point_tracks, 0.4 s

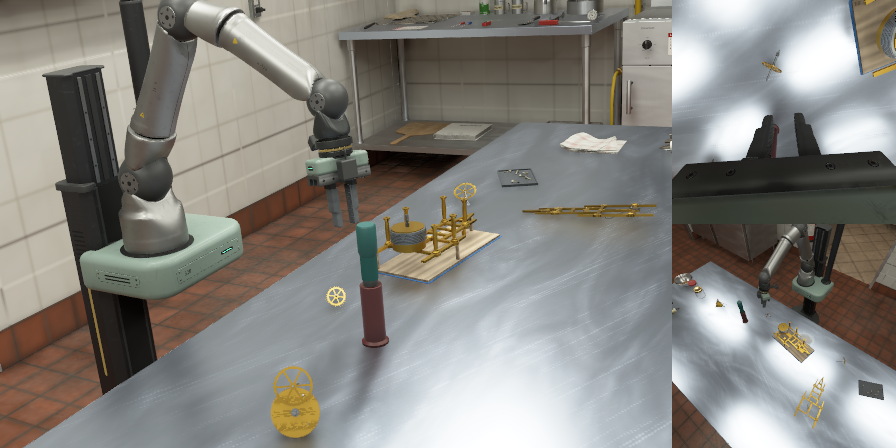R 18 -10 1597, 15 97 18, 86 -22 47, 24. Base. Camera 1443, -9 -94 -32
0: (335.0, 154.5, 1.576)
1: (334.7, 220.3, 1.587)
2: (354.8, 215.1, 1.608)
base: (0.000, 0.000, 0.000)

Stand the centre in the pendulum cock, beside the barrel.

0: (314.2, 170.9, 1.493)
1: (310.4, 239.8, 1.508)
2: (333.3, 235.5, 1.523)
